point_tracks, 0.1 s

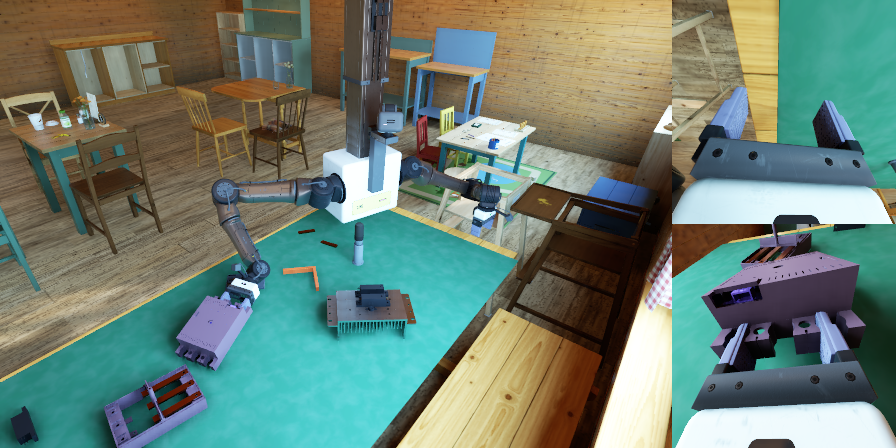R -356 284 1367, -38 62 -69, -92 -21 33, 71. L 634 22 1747, 0 85 52, -75 35 -57, 82. Base. Camera 1024, 0 -85 -53
0: (249.3, 281.0, 1.450)
1: (242.0, 309.9, 1.352)
2: (219.7, 302.6, 1.382)
10: (485.8, 203.9, 1.684)
11: (473.9, 232.2, 1.718)
12: (486.6, 223.9, 1.776)
base: (0.000, 0.000, 0.000)

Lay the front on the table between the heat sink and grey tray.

0: (249.1, 282.0, 1.447)
1: (240.5, 310.6, 1.351)
2: (220.5, 304.0, 1.377)
10: (485.8, 203.9, 1.684)
11: (473.9, 232.2, 1.718)
12: (486.6, 224.0, 1.776)
